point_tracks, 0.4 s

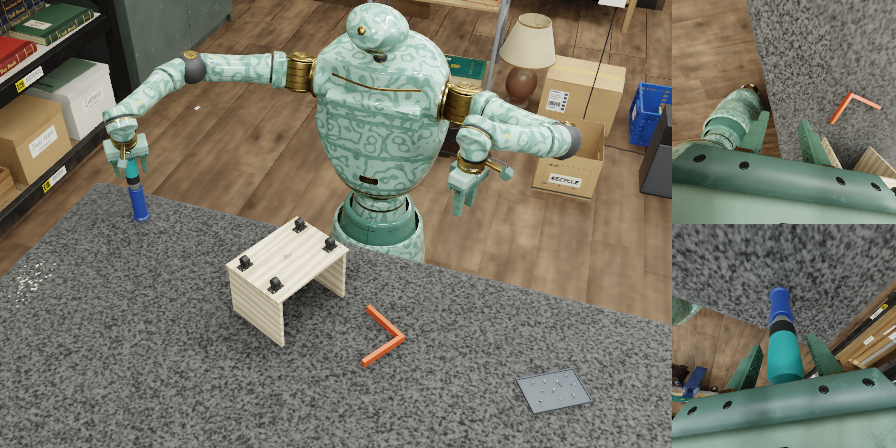R -578 -151 1907, -11 56 82, -93 23 -28, 62. L 309 -43 1639, -2 74 67, -66 49 -57, 42. Base. Camera 2087, 2 -75 -66
0: (124.0, 141.5, 1.808)
1: (145.0, 166.4, 1.918)
2: (115.6, 172.3, 1.895)
10: (469.7, 165.6, 1.559)
11: (455.0, 211.3, 1.622)
12: (469.1, 199.2, 1.657)
base: (0.000, 0.000, 0.000)

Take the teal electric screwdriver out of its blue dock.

0: (124.0, 141.8, 1.808)
1: (137.8, 168.1, 1.912)
2: (122.8, 171.1, 1.901)
10: (469.7, 165.7, 1.559)
11: (455.0, 211.4, 1.622)
12: (469.1, 199.3, 1.657)
